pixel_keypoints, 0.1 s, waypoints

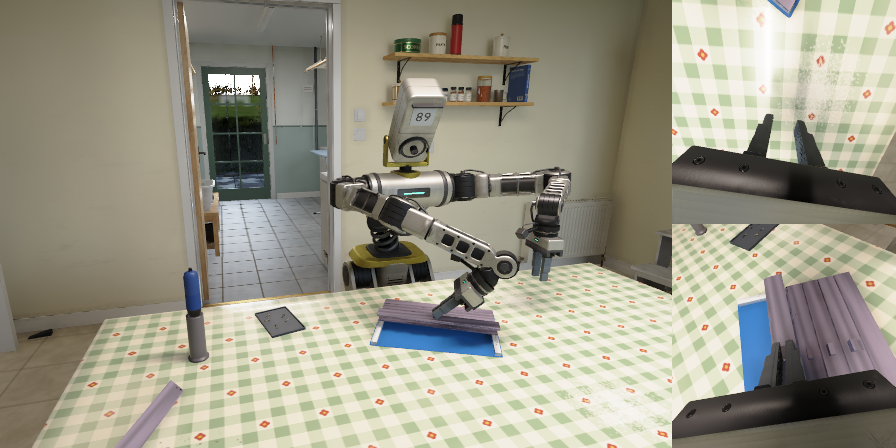R 265 230 1065, -69 63 35, 25 -25 94, 7. L 595 147 1194, 0 97 26, -9 -26 96, 31. Base. Camera 554, 0 -97 -25

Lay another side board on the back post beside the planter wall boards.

R636601505600642509600637502 L706514499696569499706577499 B500500500
